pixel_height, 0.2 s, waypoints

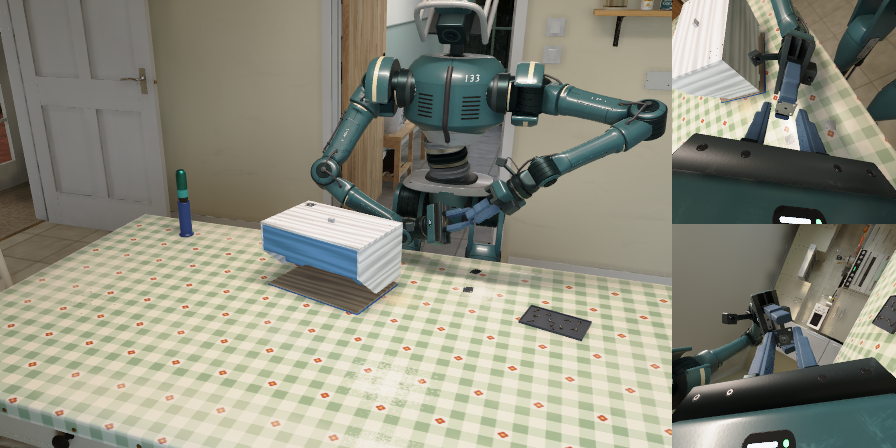R 350 571 1511, 70 -43 -57, -3 78 -62, 26. L 366 563 1498, -69 66 28, 68 47 57, 36. Base. Camera 757, 0 36 93, 100 0 0

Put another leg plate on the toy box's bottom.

R464216185500500501499 L476215197500500500500 B500500500
